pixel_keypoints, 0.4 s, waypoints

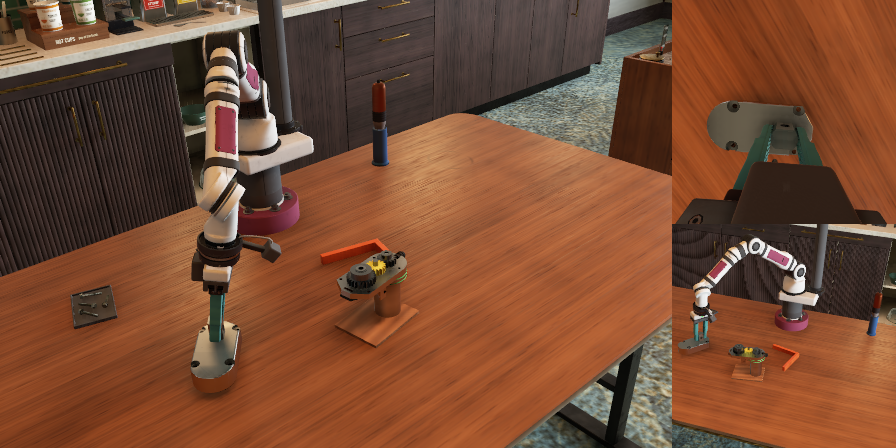R -198 171 1100, -12 87 48, -3 -49 87, 30. Camera 737, -5 -87 -49

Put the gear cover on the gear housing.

R400495475402598485398589461
